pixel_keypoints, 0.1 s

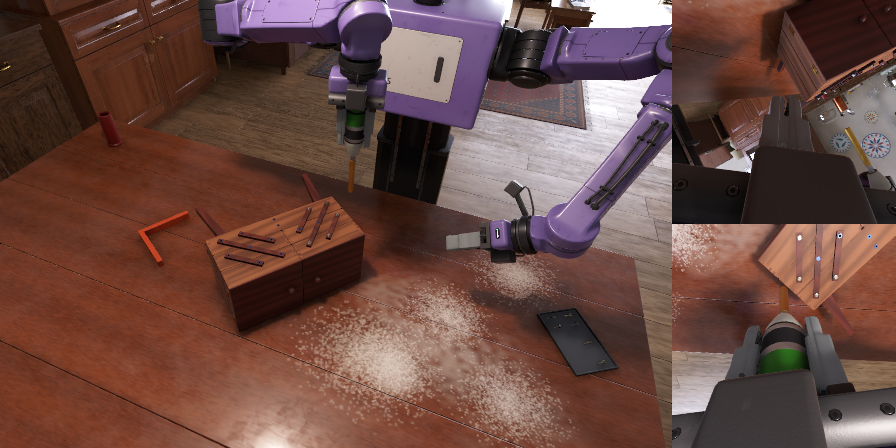R 34 -160 776, -3 72 69, -99 -11 6, 37. L 237 39 844, -74 13 66, -67 -16 -72, 2. Base. Camera 785, 3 -72 -69

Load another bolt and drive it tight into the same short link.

R532271485539367487514364486 L654506511592506501595504498 B500500500
